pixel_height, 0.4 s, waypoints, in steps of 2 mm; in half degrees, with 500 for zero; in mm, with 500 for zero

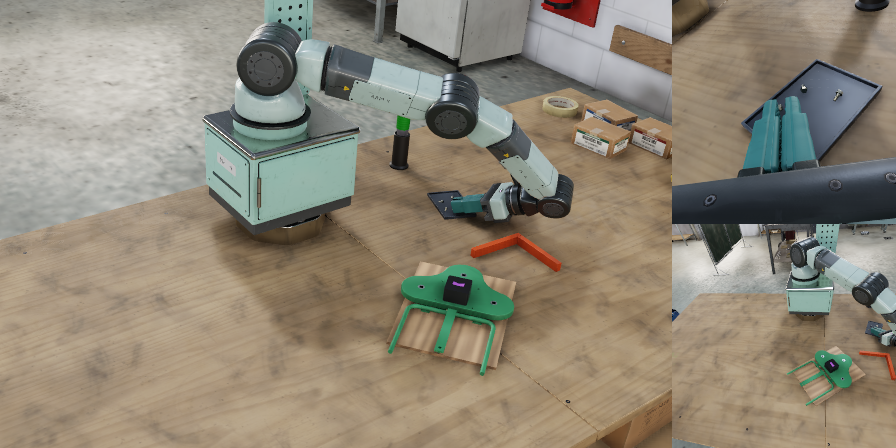R 328 954 1671, -83 38 41, 44 0 90, 6. Camera 1736, 3 52 85, 100 -5 0

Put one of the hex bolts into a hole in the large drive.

R452209415477501453494
